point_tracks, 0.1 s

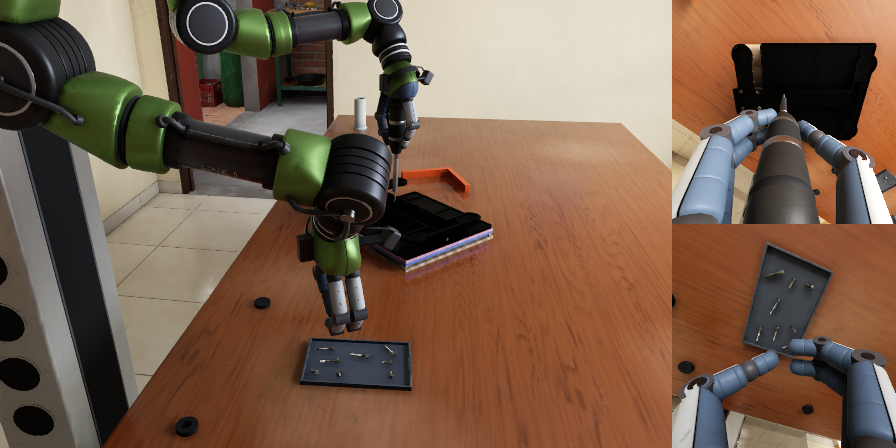R 0 129 740, 2 91 42, 34 39 -86, 10, tips 0 -14 129, 12 13 130, -12 13 131. L 124 -173 1134, 2 90 44, 49 37 -79, 20, tips 0 20 144, 12 -16 146, -12 -17 146. Base. Camera 511, -2 -91 -42
0: (333.0, 239.4, 0.689)
1: (331.3, 314.5, 0.752)
2: (338.9, 326.6, 0.727)
3: (0.000, -0.014, 0.129)
4: (0.012, 0.013, 0.130)
5: (-0.012, 0.013, 0.131)
10: (398.1, 77.9, 1.082)
11: (402.0, 140.3, 1.119)
12: (390.6, 135.3, 1.150)
13: (0.000, 0.020, 0.144)
14: (0.012, -0.016, 0.146)
15: (-0.012, -0.017, 0.146)
base: (0.000, 0.000, 0.000)

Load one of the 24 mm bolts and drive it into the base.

0: (333.0, 239.4, 0.689)
1: (331.2, 314.4, 0.752)
2: (338.8, 326.6, 0.727)
3: (0.000, -0.013, 0.129)
4: (0.012, 0.012, 0.130)
10: (397.7, 80.1, 1.084)
11: (399.6, 141.4, 1.126)
12: (392.3, 138.2, 1.147)
13: (0.000, -0.011, 0.127)
14: (0.012, 0.006, 0.136)
15: (-0.012, 0.008, 0.134)
